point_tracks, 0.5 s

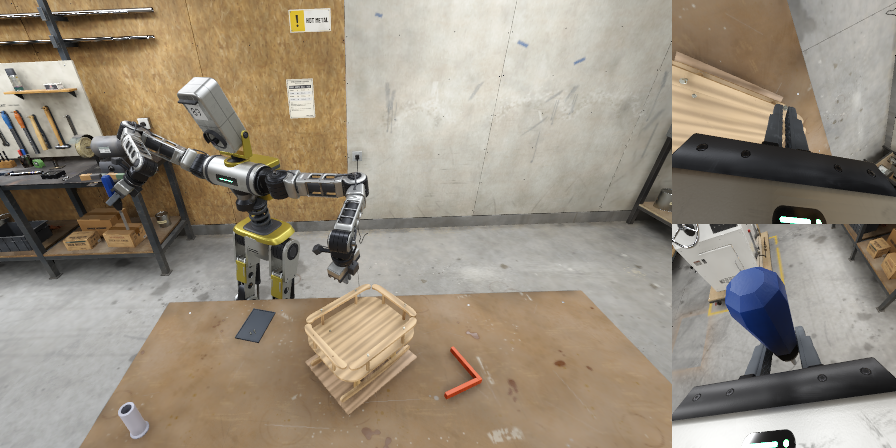R -844 -91 1214, -77 55 31, -2 -51 86, 32. L 35 179 1054, 11 63 77, 57 -68 47, 6. Base. Camera 944, -4 -86 -51
0: (130.8, 180.1, 1.177)
1: (108.6, 202.0, 1.192)
2: (116.5, 195.9, 1.236)
10: (342.3, 257.5, 0.961)
11: (347.8, 274.4, 1.060)
12: (343.4, 280.3, 1.048)
base: (0.000, 0.000, 0.000)

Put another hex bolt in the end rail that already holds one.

0: (130.9, 179.8, 1.177)
1: (109.5, 201.1, 1.196)
2: (115.9, 196.2, 1.232)
10: (388.9, 252.2, 0.972)
11: (377.5, 272.8, 1.062)
12: (376.5, 277.4, 1.048)
